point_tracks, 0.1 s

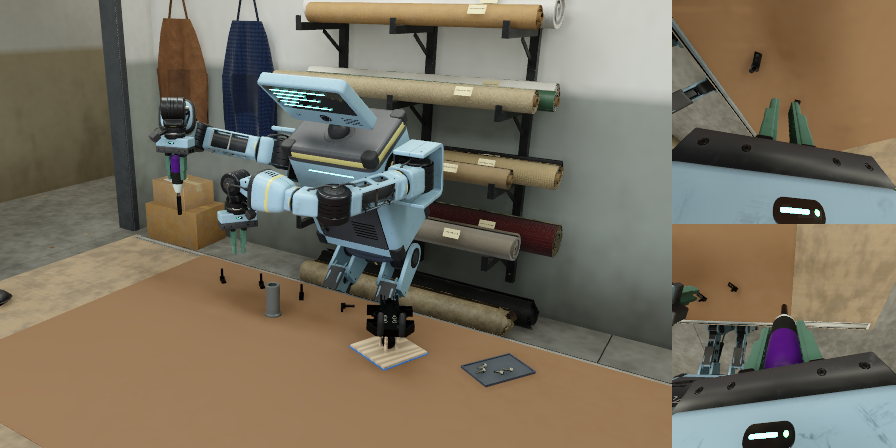R -497 -152 2065, -2 96 29, -95 -11 29, 34. L -294 76 1992, -1 95 31, -93 10 -36, 15. Base. Camera 822, 2 -95 -31
0: (174.1, 136.2, 2.030)
1: (183.8, 175.1, 2.057)
2: (168.6, 173.6, 2.073)
10: (236.5, 210.2, 1.954)
11: (232.1, 248.9, 1.985)
12: (243.4, 247.6, 1.998)
base: (0.000, 0.000, 0.000)

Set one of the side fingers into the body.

0: (174.1, 135.9, 2.030)
1: (179.0, 174.3, 2.062)
2: (173.3, 173.8, 2.068)
10: (236.4, 210.2, 1.954)
11: (230.4, 249.1, 1.984)
12: (245.0, 247.3, 2.000)
base: (0.000, -0.024, 0.000)
